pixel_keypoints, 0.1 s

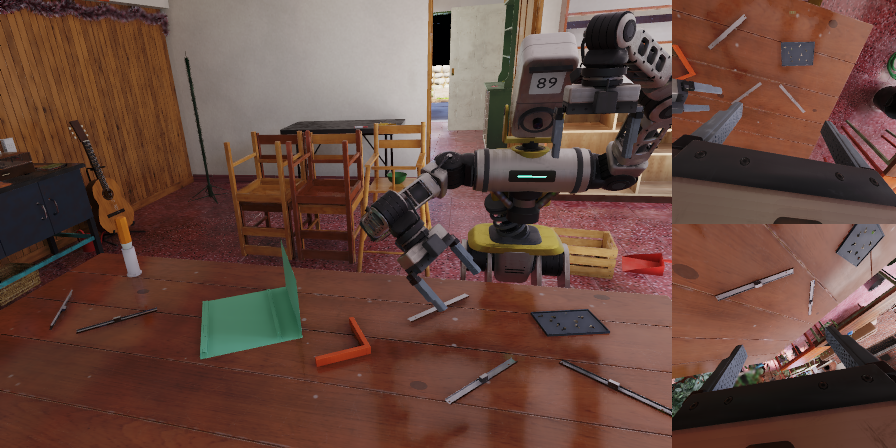R 246 126 863, 65 76 -8, 70 -55 45, 110. L 486 -139 814, 6 93 37, 97 4 -26, 110. Base. Camera 1417, -6 -93 -37

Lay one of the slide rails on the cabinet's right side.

R602539478620641498655579496 L762292500 B500500500
